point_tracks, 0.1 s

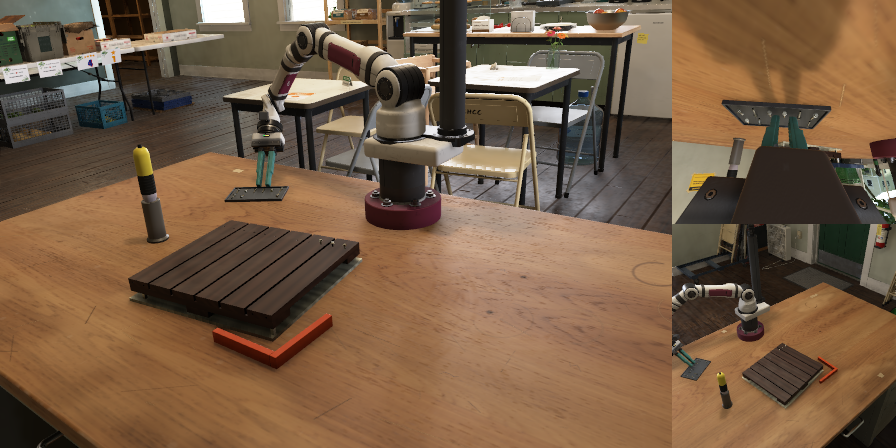R -190 -110 1547, -6 93 -37, 98 -1 -18, 13. Camera 506, -7 -92 -38
0: (267.3, 140.9, 1.592)
1: (256.6, 181.1, 1.550)
2: (268.7, 180.9, 1.544)

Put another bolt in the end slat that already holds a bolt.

0: (267.4, 141.6, 1.593)
1: (256.7, 181.8, 1.551)
2: (268.8, 181.6, 1.545)
